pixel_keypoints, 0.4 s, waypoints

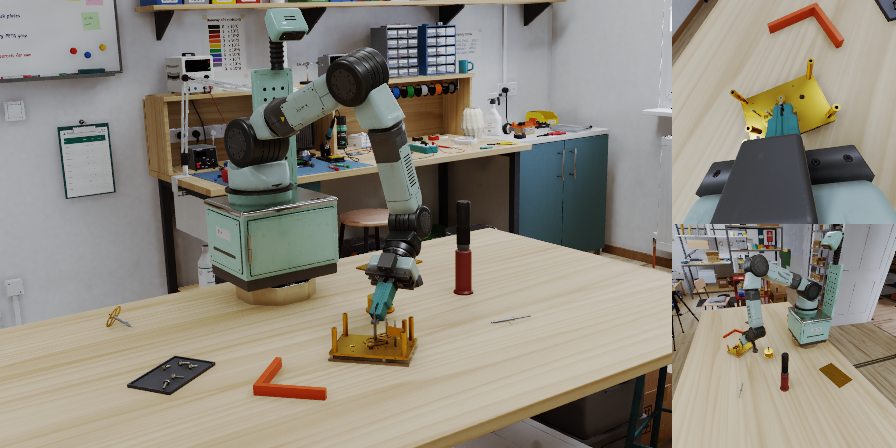R 83 176 1652, -33 80 -50, -88 -8 47, 3. Camera 624, -4 -97 -23

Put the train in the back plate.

R558556500548632499533629502
